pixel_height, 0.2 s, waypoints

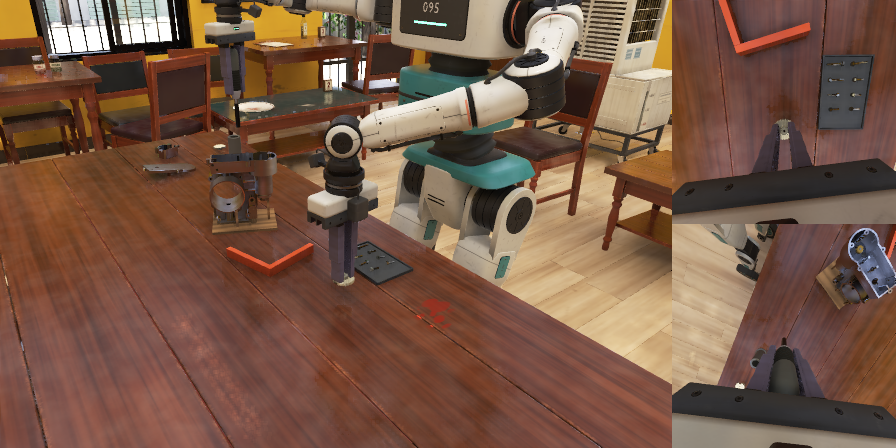R -268 286 1394, 0 100 0, -62 0 -79, 30. L 15 503 819, 0 100 0, 72 0 69, 16. Base. Camera 553, 0 44 90, 100 -1 0

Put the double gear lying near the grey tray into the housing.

R232087259500486500470 L342271050500500500491 B500500500
